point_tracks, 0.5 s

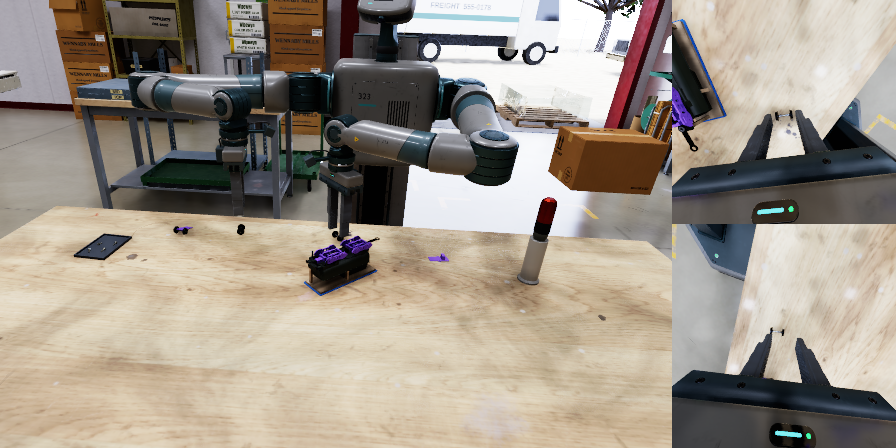R -251 -46 1090, -3 90 43, 12 43 -89, 44. L 6 11 1110, -4 90 44, -55 -38 74, 44. Base. Camera 527, 4 -90 -44
0: (235.1, 160.8, 1.038)
1: (239.3, 200.6, 1.118)
2: (237.2, 210.4, 1.061)
10: (339.1, 184.6, 1.058)
11: (330.8, 222.5, 1.134)
12: (344.1, 231.9, 1.087)
base: (0.000, 0.000, 0.000)

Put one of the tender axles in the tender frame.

10: (339.0, 186.8, 1.062)
11: (331.0, 224.7, 1.138)
12: (344.0, 234.0, 1.090)
